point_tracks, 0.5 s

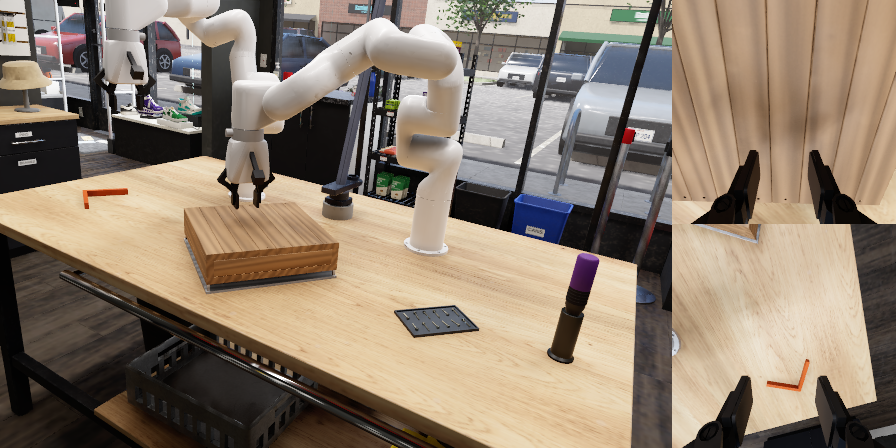R -547 -320 1287, -9 94 34, -78 15 -61, 57. L -223 -64 1225, -9 92 37, -90 8 -43, 44. Camera 522, 9 -94 -34
0: (123.2, 52.5, 1.247)
1: (140.8, 100.9, 1.311)
2: (110.2, 100.7, 1.263)
10: (246.4, 149.9, 1.181)
11: (232.5, 197.9, 1.211)
12: (257.7, 196.3, 1.239)

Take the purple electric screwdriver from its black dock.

0: (123.3, 52.4, 1.247)
1: (140.8, 100.9, 1.311)
2: (110.2, 100.7, 1.263)
10: (264.9, 137.9, 1.128)
11: (259.0, 191.1, 1.155)
12: (284.2, 184.6, 1.188)
